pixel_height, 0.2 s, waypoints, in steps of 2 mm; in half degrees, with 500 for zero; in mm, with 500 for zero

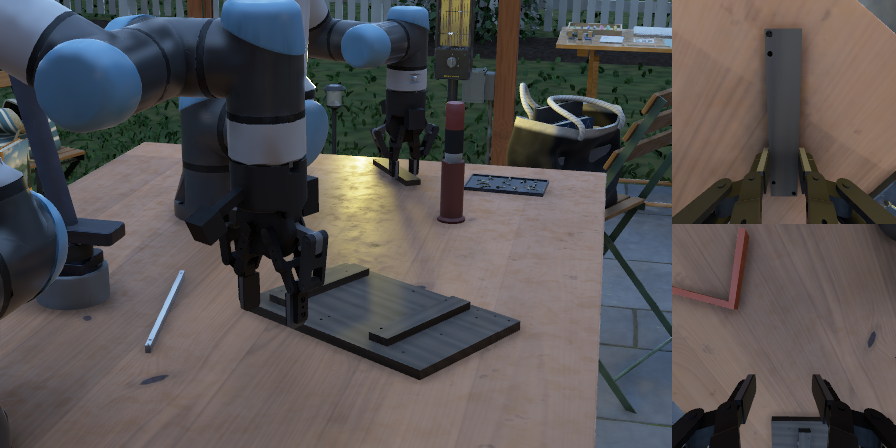R -62 411 1013, 2 100 1, -73 1 68, 60. L 132 535 1992, -1 100 0, 94 1 34, 29. Camera 1324, 0 31 95, 100 0 0

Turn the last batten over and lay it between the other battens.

R312271461506492480499 L404139420501498499486
